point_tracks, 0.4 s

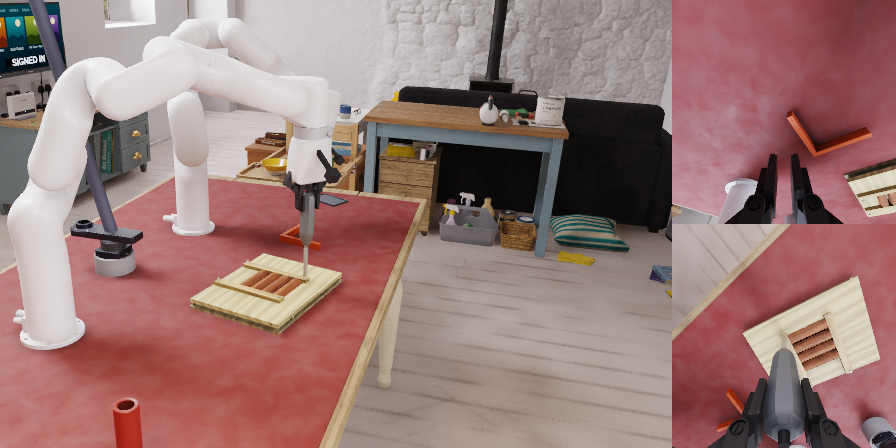R -67 -59 1499, -5 93 35, -80 18 -58, 33. L -86 -132 1948, -26 94 21, 53 32 -79, 13. Camera 713, 4 -94 -35
0: (308.4, 148.4, 1.456)
1: (315.8, 196.4, 1.514)
2: (297.3, 199.8, 1.483)
10: (316.6, 142.1, 1.923)
11: (309.5, 181.5, 1.935)
12: (304.2, 178.6, 1.961)

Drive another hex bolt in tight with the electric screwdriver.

0: (307.9, 151.1, 1.457)
1: (313.3, 199.3, 1.511)
2: (299.4, 202.0, 1.488)
